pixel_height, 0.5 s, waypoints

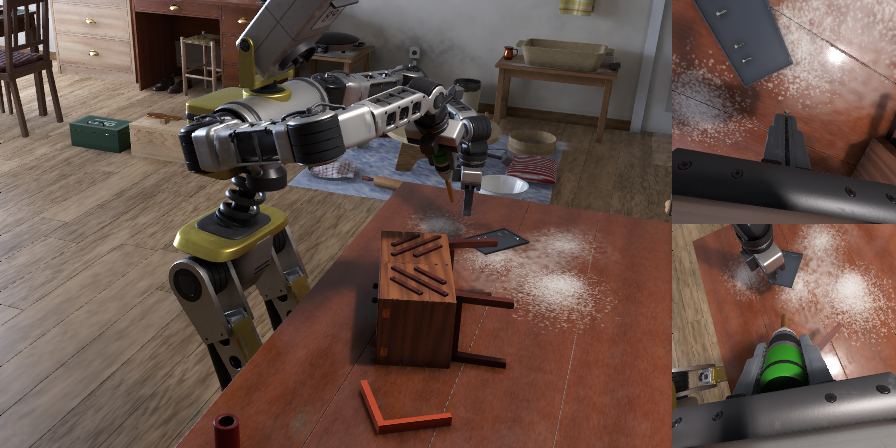R 239 563 1572, 29 81 50, 86 0 -50, 37. L 341 766 1787, 0 100 0, -13 -1 -99, 2. Base. Camera 885, 1 41 91, 100 -2 0

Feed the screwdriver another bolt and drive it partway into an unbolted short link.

R442160323500500500463 L466201144500574500498
